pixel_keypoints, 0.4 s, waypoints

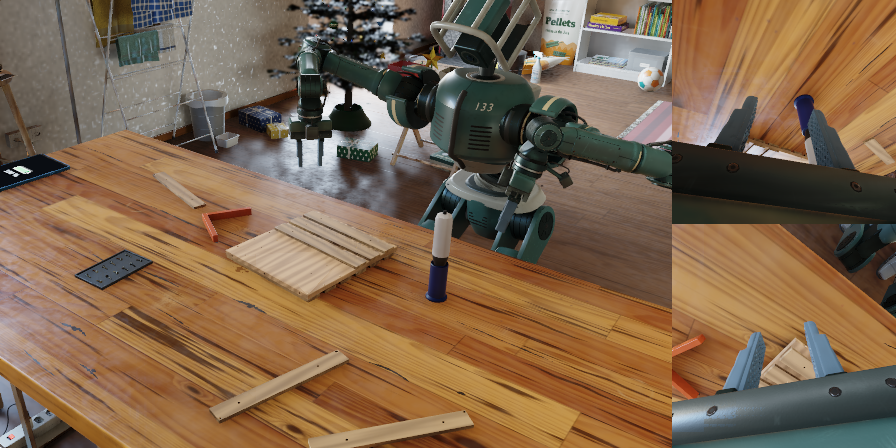R -71 -170 1869, -2 89 45, 98 -6 16, 42. L 364 -4 1495, -31 87 38, -30 29 -91, 54. Base. Camera 1592, 2 -89 -45

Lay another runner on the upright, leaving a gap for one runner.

R473342500462406500484405500 L688422500 B505565416
